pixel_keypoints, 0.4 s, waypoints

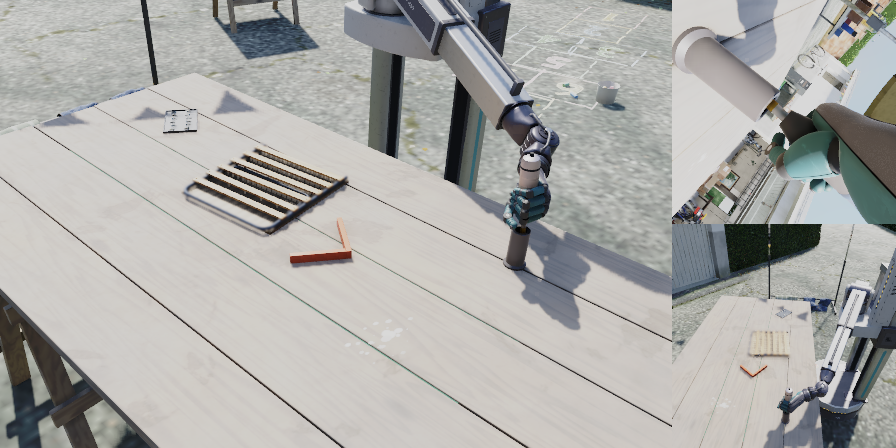R 334 -15 1303, -84 40 -36, 53 58 -62, 0, tips 35 63 103, 19 33 79, 5 29 78, -9 26 76, -20 32 76. Base. Camera 853, 1 -83 -56

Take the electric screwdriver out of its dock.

R716417476668447476675455476t498507496i500498483m500500488r500500483l504498473 B500500500
